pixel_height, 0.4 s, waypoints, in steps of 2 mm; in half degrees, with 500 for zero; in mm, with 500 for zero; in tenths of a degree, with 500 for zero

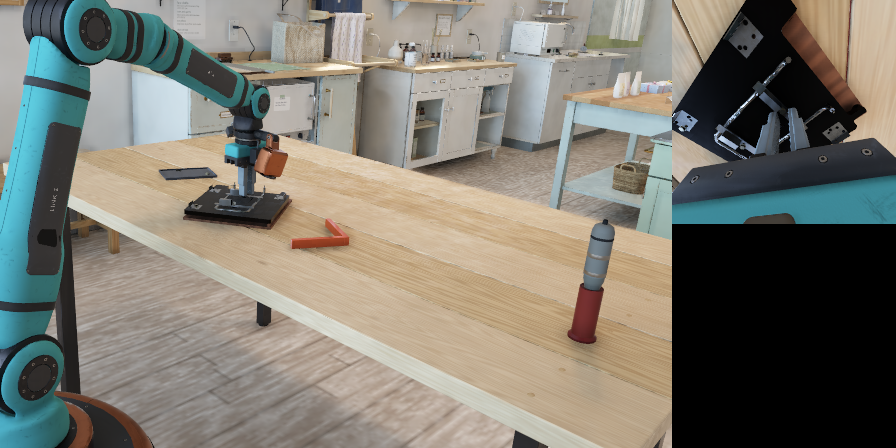R -192 492 1658, 0 100 0, 64 0 77, 14. Base. Camera 1297, 2 32 95, 100 -7 0

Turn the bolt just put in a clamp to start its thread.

R247188404500418500500 B500500500
